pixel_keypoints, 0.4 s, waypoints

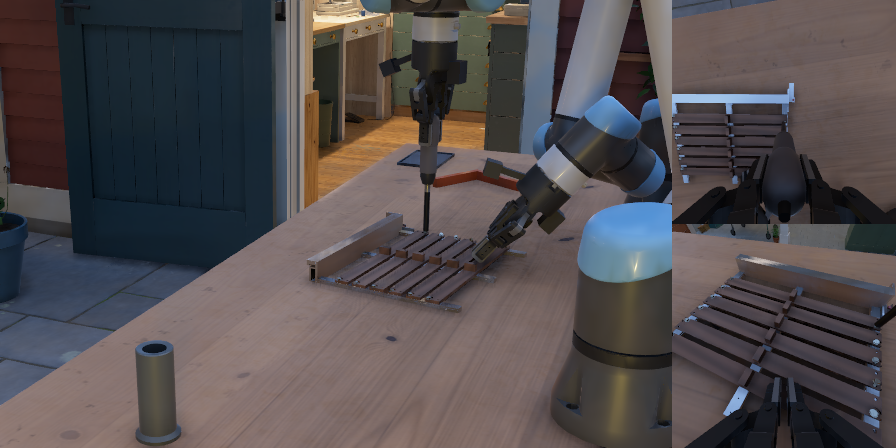R 239 36 1504, -65 70 29, 11 -28 95, 6. L 160 -160 1602, -2 96 28, 49 -24 84, 34. Camera 513, 1 -96 -29

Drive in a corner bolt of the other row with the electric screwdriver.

R701454501648539499647530502 L595251503598354501587361506
